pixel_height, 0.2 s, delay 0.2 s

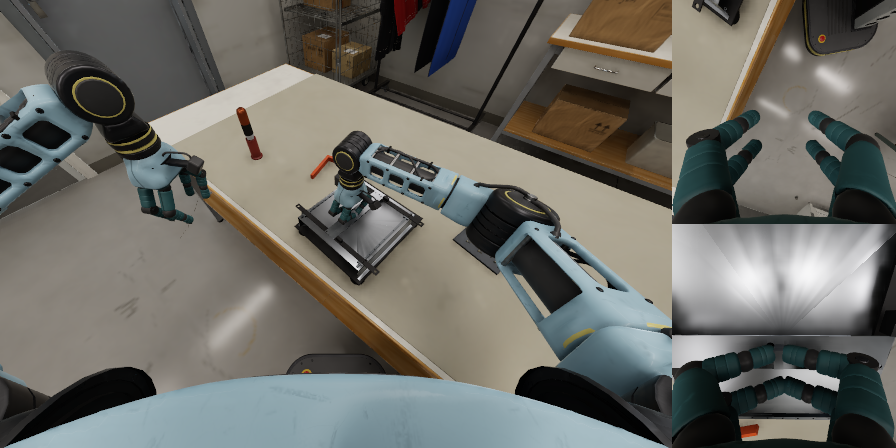R 40 522 395, 2 100 1, -71 2 -70, 2, tips 19 -13 107, 19 5 107, -19 5 108, -19 -5 109. L -303 353 295, -1 100 0, -18 0 -98, 50, tips 19 33 131, 19 -33 131, -19 -33 131, -19 33 131. Base. Head 0 55. Camera 604, 0 82 57, 100 0 0

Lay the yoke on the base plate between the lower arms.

R350213081500500500498t500507495i500490493m500487490r500513489 L187203251500500500501t500500500i500500500m500500500r500500500 B500500500
